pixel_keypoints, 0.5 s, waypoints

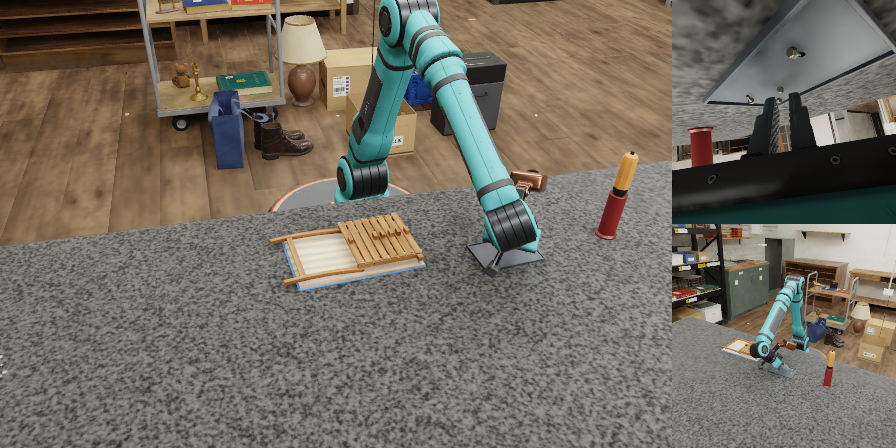R 395 40 1361, 28 16 95, -92 -22 31, 12. Base. Camera 855, 0 -81 -58

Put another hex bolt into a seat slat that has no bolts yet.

R673527503679532505665527504 B500501500
